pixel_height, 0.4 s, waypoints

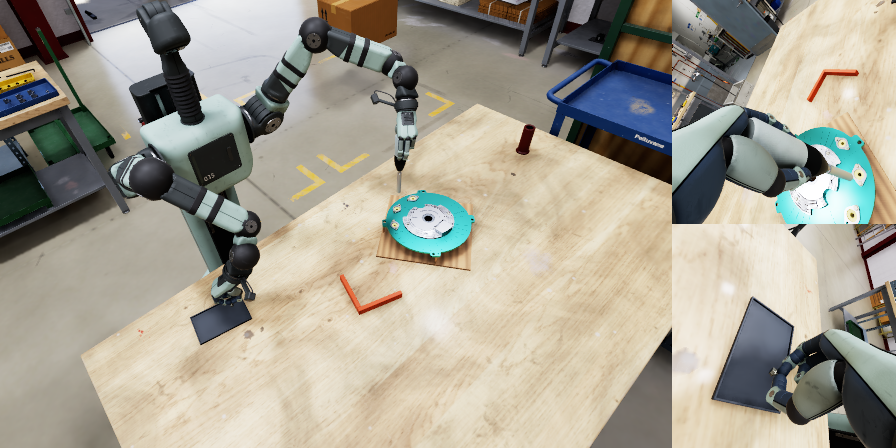R -342 928 617, 12 99 8, -99 12 -8, 0, tips 15 34 90, 16 45 91, 6 37 56, -9 35 50. L 137 728 969, -4 100 -4, -5 4 100, 27, tips 13 -19 105, 21 -59 105, 6 -58 106, -9 -36 46. Base. Camera 983, -5 72 69, 100 7 0

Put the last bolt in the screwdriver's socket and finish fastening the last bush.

R236294078507474481500t501506497i501494496m500500500r500500500 L389152277498507502485t504470489i498515496m499515494r500500500 B500500500
